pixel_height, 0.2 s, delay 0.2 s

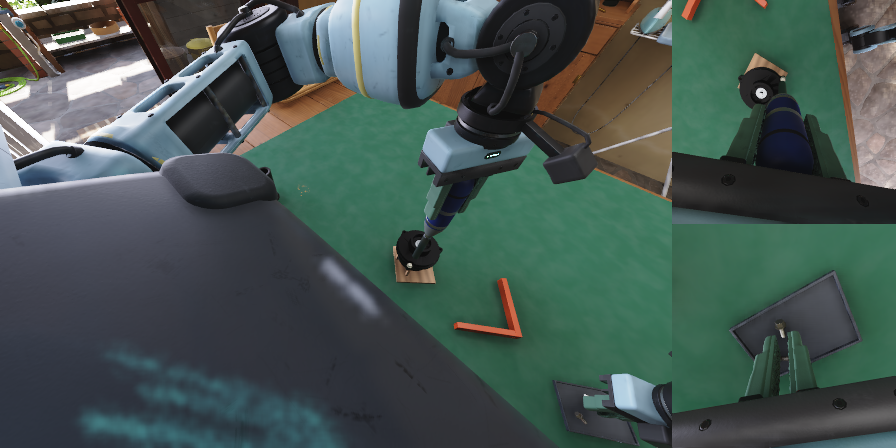R 469 536 -22, -1 100 0, 89 1 -45, 10. L 164 275 224, 2 100 -6, -96 0 -27, 37. Head 45 55. Camera 568, 0 82 57, 100 0 0

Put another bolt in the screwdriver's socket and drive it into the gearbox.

R592407021500496500500 L446205294500500500490
